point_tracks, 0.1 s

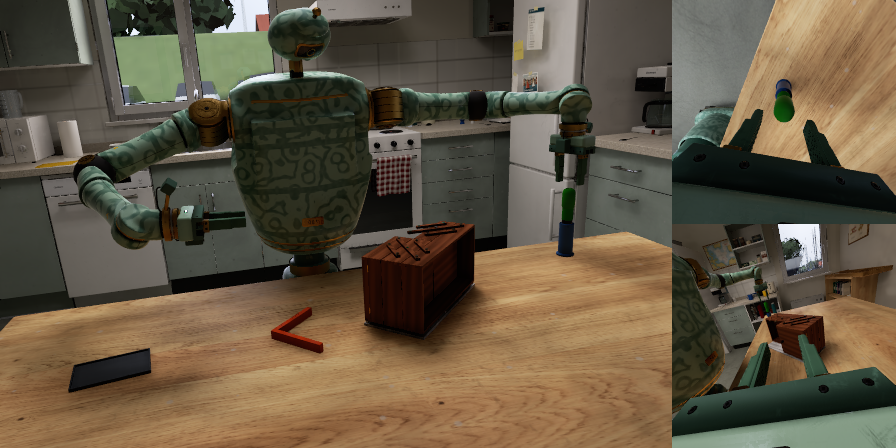R -201 -10 1065, 98 -7 20, 21 26 -94, 40. L 646 -124 1407, 6 96 27, 45 22 -87, 58. Base. Camera 538, -7 -96 -28
0: (179.2, 222.4, 1.041)
1: (238.3, 214.6, 1.093)
2: (239.2, 221.9, 1.036)
10: (571.5, 134.2, 1.374)
11: (580.9, 180.0, 1.373)
12: (557.1, 176.1, 1.440)
base: (0.000, 0.000, 0.000)

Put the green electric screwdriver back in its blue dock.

0: (179.0, 222.3, 1.041)
1: (238.1, 214.6, 1.093)
2: (239.0, 221.9, 1.036)
10: (571.8, 129.0, 1.370)
11: (581.0, 175.0, 1.369)
12: (557.2, 171.1, 1.437)
